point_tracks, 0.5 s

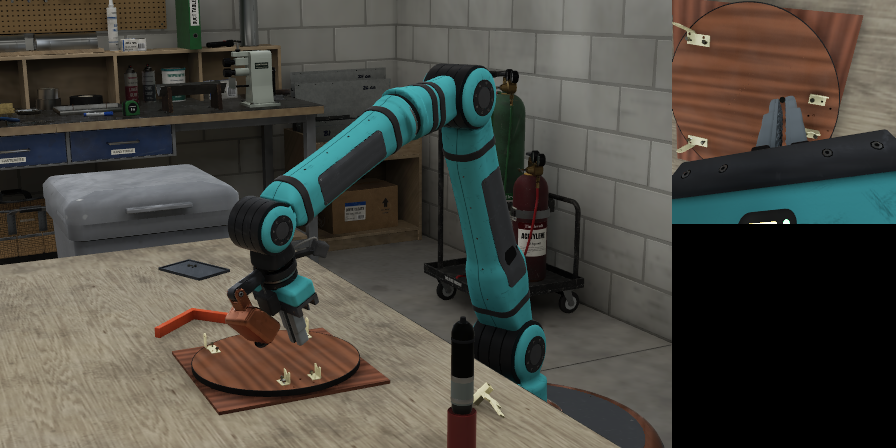R -64 187 1667, 23 83 51, 70 22 -68, 6. Camera 644, -2 -97 -23
0: (278.2, 277.1, 1.606)
1: (291.8, 332.0, 1.676)
2: (302.3, 336.6, 1.659)

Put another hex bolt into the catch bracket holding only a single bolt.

0: (292.5, 306.0, 1.569)
1: (303.2, 363.7, 1.634)
2: (314.9, 366.4, 1.621)
